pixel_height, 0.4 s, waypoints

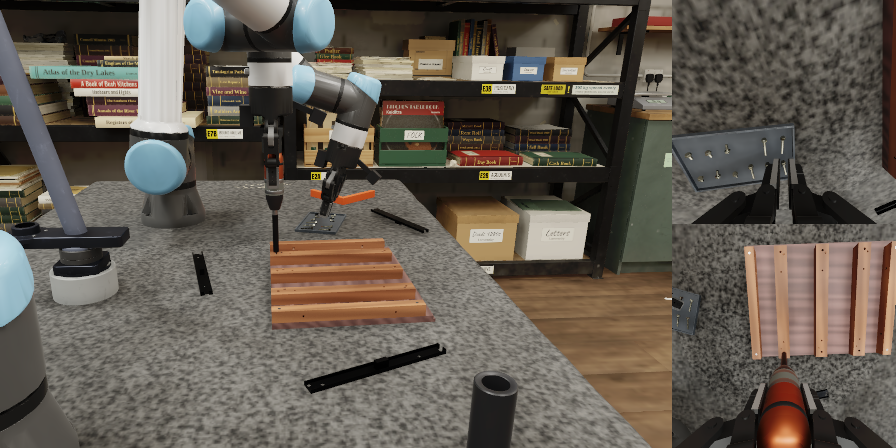R -110 194 928, 1 100 0, 9 0 -100, 35. L -17 319 1155, -28 96 -4, -23 -10 -97, 8. Camera 379, 0 30 95, 100 -1 0

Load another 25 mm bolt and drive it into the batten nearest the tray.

R272174179500500501490 L326205060500500500501
